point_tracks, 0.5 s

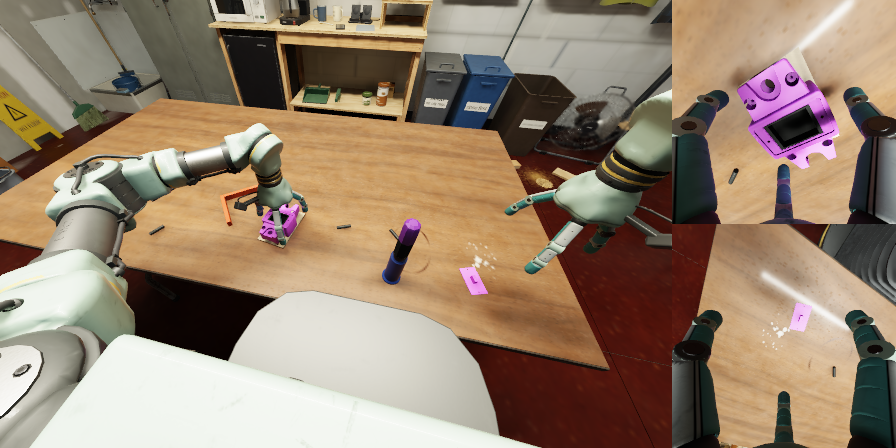R 406 31 437, 0 64 77, -98 -17 14, 142, tips 0 -82 147, 71 41 147, -71 41 147. L -156 -12 658, 1 63 77, -92 -29 25, 137, tips 0 80 147, 64 -38 147, -65 -38 147. Base. Camera 549, 0 -63 -78
0: (599.4, 193.4, 0.344)
1: (590.2, 246.4, 0.426)
2: (498.4, 231.4, 0.448)
3: (0.000, -0.082, 0.147)
4: (0.071, 0.041, 0.147)
5: (-0.071, 0.041, 0.147)
10: (272.4, 188.2, 0.566)
11: (259.3, 211.6, 0.678)
12: (305.6, 226.8, 0.639)
13: (0.000, 0.080, 0.147)
14: (0.064, -0.038, 0.147)
15: (-0.065, -0.038, 0.147)
base: (0.000, 0.000, 0.000)

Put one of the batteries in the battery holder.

0: (599.0, 193.3, 0.344)
1: (590.2, 246.3, 0.426)
2: (498.3, 231.5, 0.448)
10: (270.6, 181.0, 0.548)
11: (257.5, 206.3, 0.661)
12: (304.7, 221.5, 0.622)
13: (0.000, 0.076, 0.147)
14: (0.065, -0.039, 0.147)
15: (-0.066, -0.038, 0.147)
